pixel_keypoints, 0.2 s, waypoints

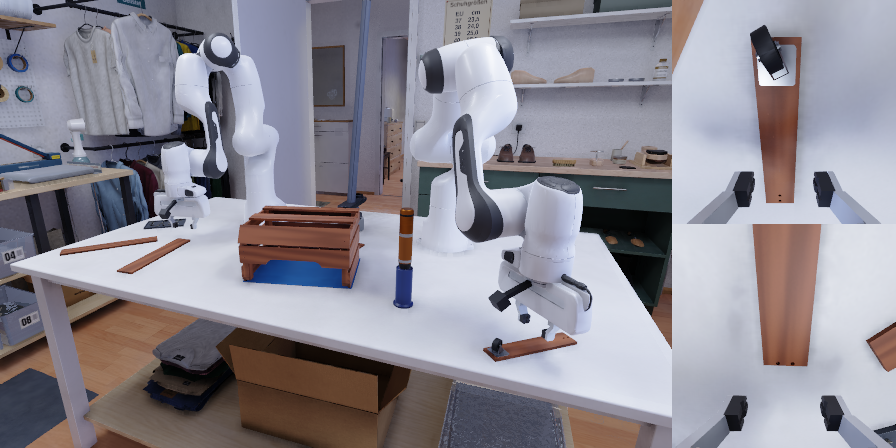R -539 3 1419, 1 96 30, -97 -6 23, 62. L 392 197 784, 1 96 29, -28 -28 92, 50. Camera 468, -1 -96 -29

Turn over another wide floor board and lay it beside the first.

R338452479353504479332502480
